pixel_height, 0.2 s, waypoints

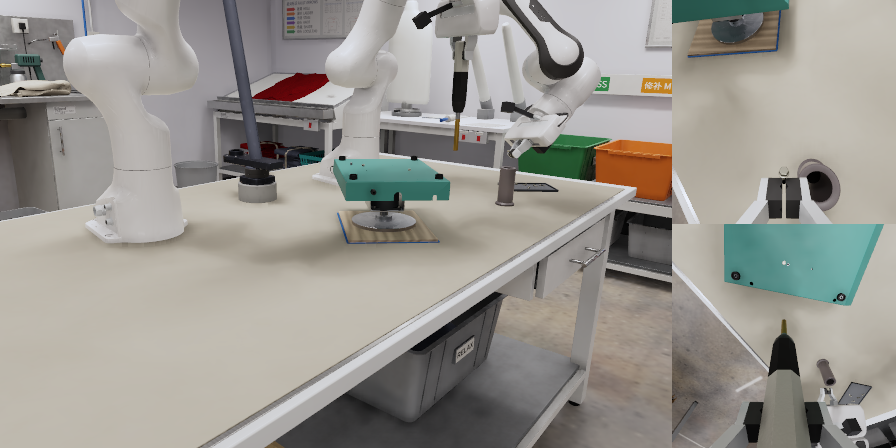R 260 -23 1195, 4 100 1, -27 0 96, 28. L 449 207 1379, -66 73 -20, -14 15 98, 2. Camera 345, 0 28 96, 100 -2 0

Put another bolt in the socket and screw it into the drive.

R461052370500500500472 L495152149498494537503
